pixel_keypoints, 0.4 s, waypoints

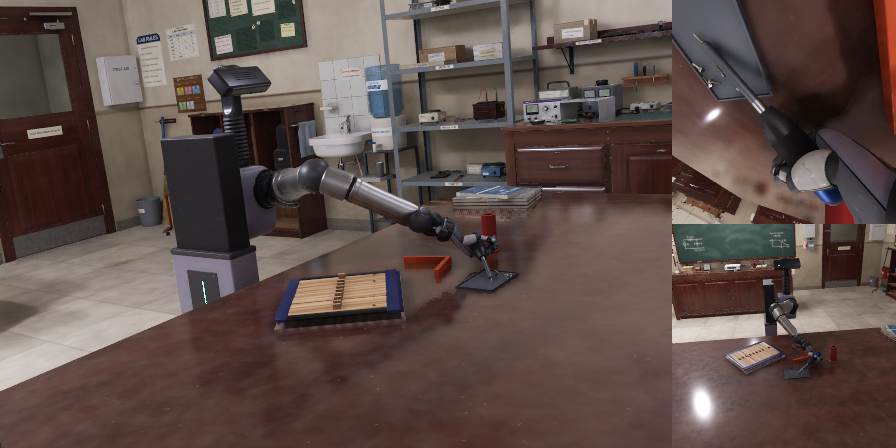R 410 44 1855, 96 -19 -19, 26 87 43, 0, tips 14 41 102, 18 48 103, 4 35 102, -10 46 101. Base. Camera 526, -11 -97 -20

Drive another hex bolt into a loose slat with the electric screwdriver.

R610539494655521494657531494t499508497i500493498m500496498r500500500 B500500500
